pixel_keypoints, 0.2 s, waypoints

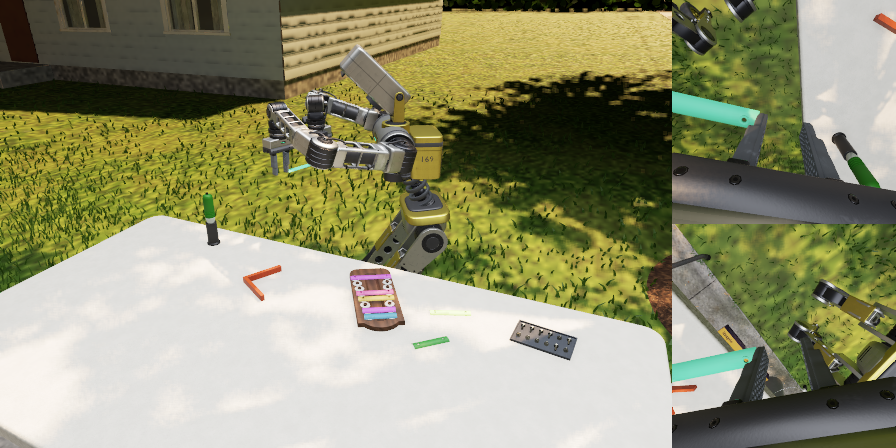R -68 -246 1863, 3 89 45, 72 -33 61, 38. L -197 -192 1751, 1 91 42, -71 30 -63, 38. Base. Camera 835, -2 -90 -43

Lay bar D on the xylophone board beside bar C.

R479356499473405495487399500 L443368501438421500453414503 B443496568
